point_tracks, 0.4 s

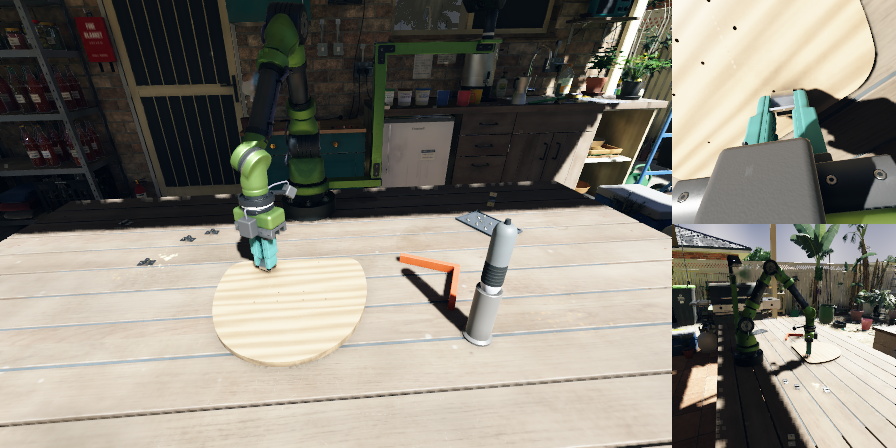R -153 77 671, 2 89 46, -89 -20 42, 20. Camera 422, -2 -88 -47
0: (257.3, 208.3, 0.616)
1: (271.9, 260.8, 0.662)
2: (257.5, 256.3, 0.679)

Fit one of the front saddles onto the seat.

0: (257.5, 211.0, 0.619)
1: (271.7, 262.9, 0.666)
2: (258.1, 258.6, 0.682)
